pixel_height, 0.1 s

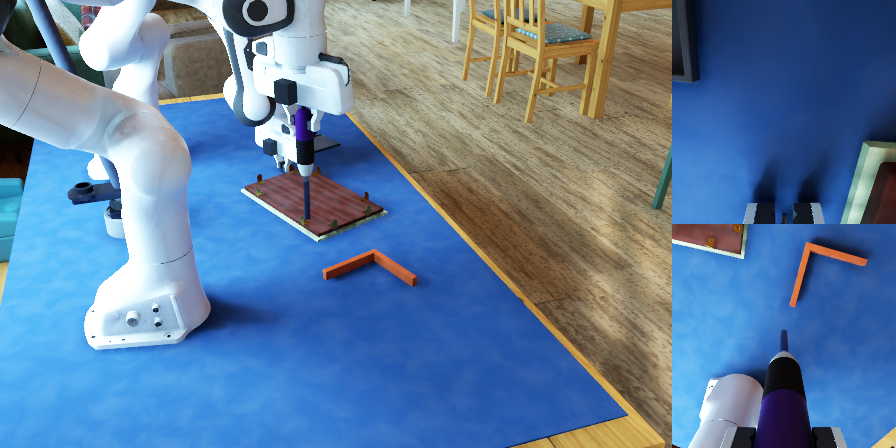R -64 424 1133, 0 100 1, 76 0 -65, 31. L -151 743 1659, 0 100 0, 67 0 -74, 10. Camera 758, -1 49 87, 100 2 0

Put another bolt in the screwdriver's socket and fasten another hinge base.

R303119336500500500469 L283165013500500500500
